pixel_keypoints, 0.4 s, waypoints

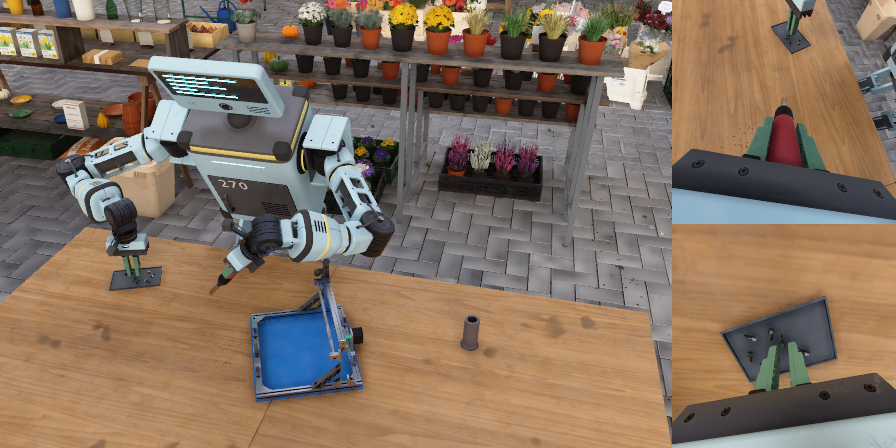R -611 143 1987, 2 84 54, -100 4 -3, 14. L -269 118 1707, -51 46 73, 59 -43 69, 31. Base. Camera 1190, -2 -85 -53

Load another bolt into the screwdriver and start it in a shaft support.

R292526504 L415537500399563493393568506
